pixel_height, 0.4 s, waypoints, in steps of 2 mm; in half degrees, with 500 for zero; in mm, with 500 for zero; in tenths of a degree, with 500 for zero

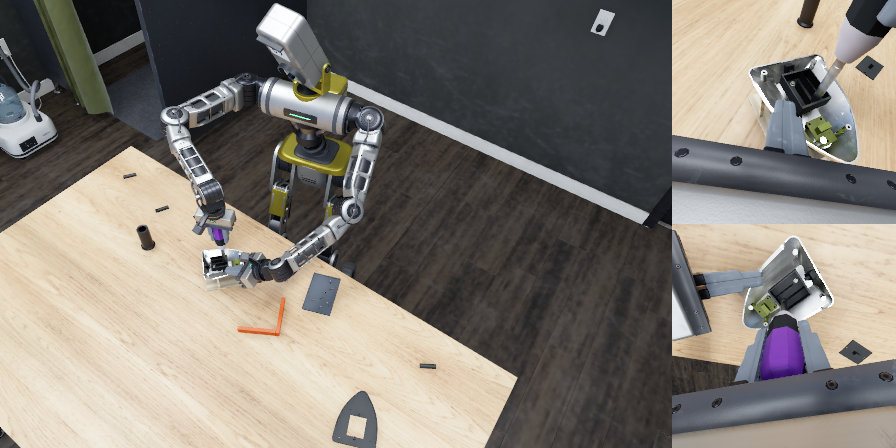R -301 1276 1001, 1 100 0, -98 1 17, 32. L -273 1376 946, -82 49 30, 35 0 94, 0. Base. Camera 2222, 4 76 64, 100 -5 0

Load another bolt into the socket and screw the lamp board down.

R219237473500500500490 L229271420500500500501 B500500500
